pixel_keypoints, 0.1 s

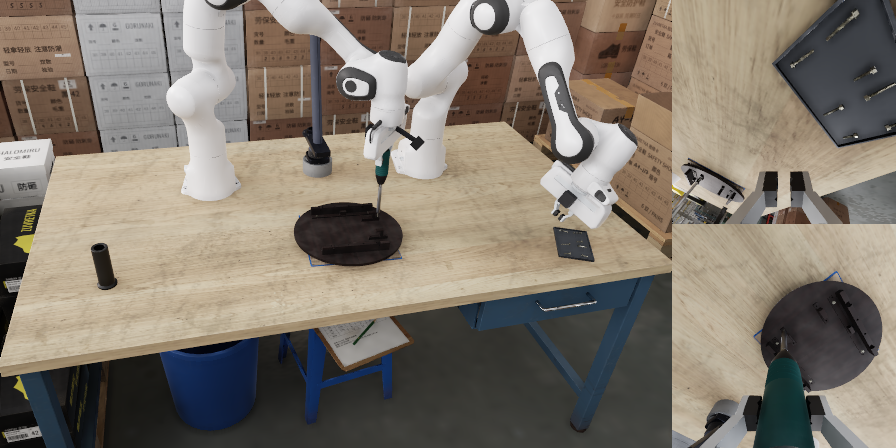R 130 -183 1606, -4 83 56, -46 48 -75, 36. L 628 -27 1642, -41 72 56, 57 68 -46, 10. Camera 961, 4 -83 -56

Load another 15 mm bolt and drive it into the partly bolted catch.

R550337500549394497543403502 L754438502735494501728484504
